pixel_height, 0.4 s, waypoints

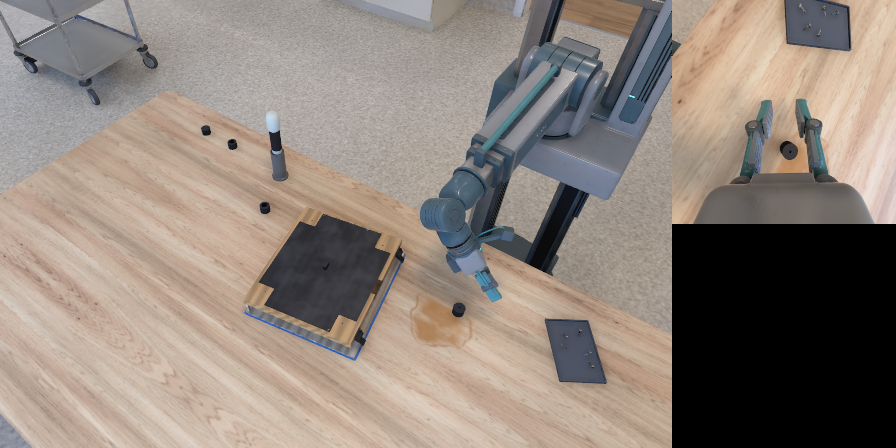R 334 963 632, 56 78 -29, -7 -30 -95, 30. Base. Camera 1032, -1 76 65, 100 2 0

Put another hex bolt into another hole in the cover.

R535302058504449529500 B500500500
